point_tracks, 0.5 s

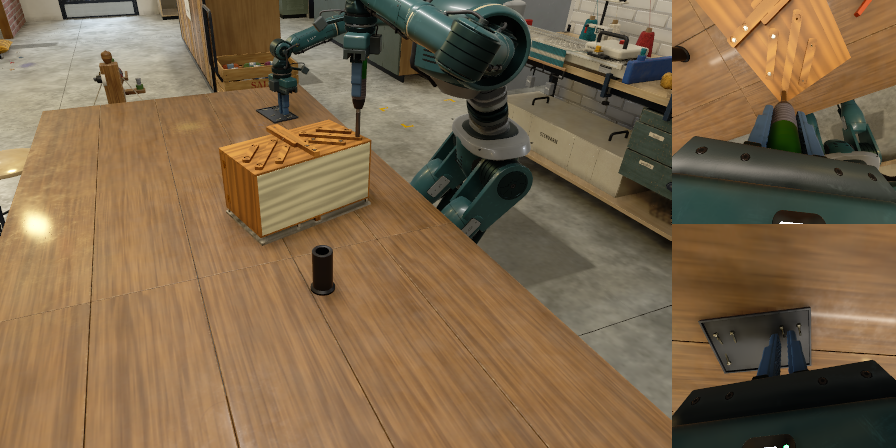R -183 -401 1745, 0 85 53, 63 41 -66, 11. L 49 -298 1086, -1 85 53, 23 -51 83, 31. Base. Camera 1373, 0 -85 -53
0: (281.3, 75.4, 1.682)
1: (280.7, 108.4, 1.755)
2: (285.6, 110.7, 1.735)
10: (359.2, 29.6, 1.023)
11: (359.5, 84.0, 1.107)
12: (355.0, 90.6, 1.065)
base: (0.000, 0.000, 0.000)

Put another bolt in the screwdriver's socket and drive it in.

0: (281.1, 75.4, 1.681)
1: (280.6, 108.5, 1.755)
2: (285.5, 110.8, 1.735)
10: (358.9, 32.8, 1.026)
11: (358.1, 88.6, 1.098)
12: (356.2, 91.5, 1.080)
